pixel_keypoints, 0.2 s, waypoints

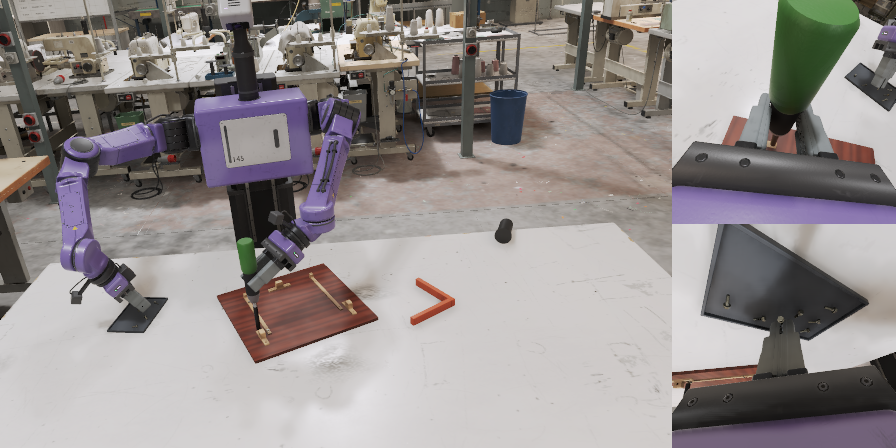R -487 203 1449, 47 63 61, -56 -32 76, 2. L -188 126 1283, -70 69 -17, -52 -33 79, 31. Base. Camera 1562, -7 -90 -43

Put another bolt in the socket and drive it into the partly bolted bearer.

R272569495307611497305608493 L453526500414579491417585509
